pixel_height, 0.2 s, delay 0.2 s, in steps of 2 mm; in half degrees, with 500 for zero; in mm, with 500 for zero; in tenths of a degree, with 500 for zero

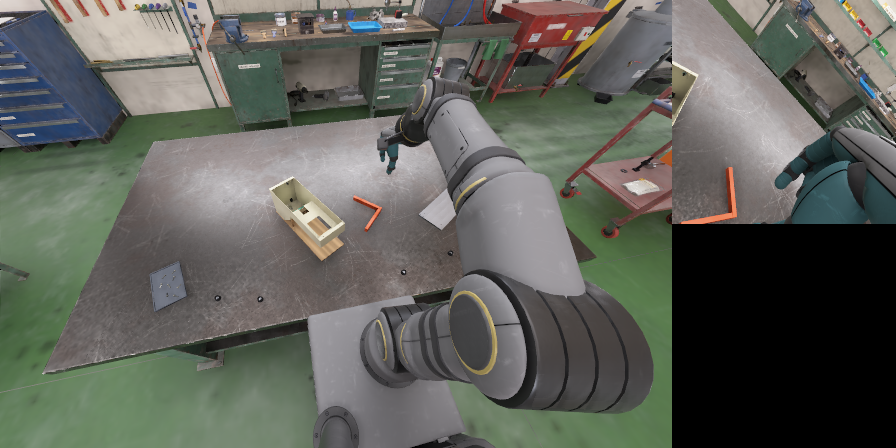R 122 353 446, 0 100 0, -20 0 98, 22, tips 13 13 104, 13 59 105, 5 36 61. Base. Camera 1493, 0 80 59, 100 0 0

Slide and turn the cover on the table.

R385162570500500500501t500502500i500505500m500500501 B500500500
